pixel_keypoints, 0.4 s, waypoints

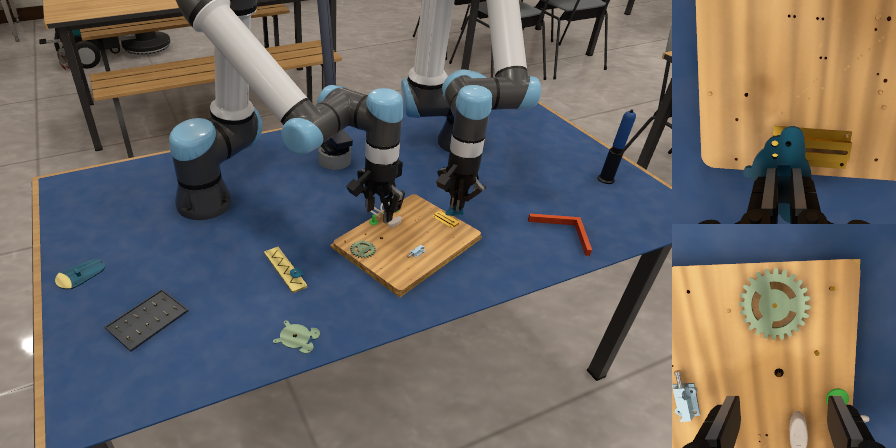R 104 -36 1339, 0 78 63, -64 -48 60, 54. L 307 -59 1401, 0 78 63, -73 -43 53, 7. Camera 925, 1 -78 -63

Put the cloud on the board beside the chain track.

R529418489533494486520468493 L589414502581471501587476503
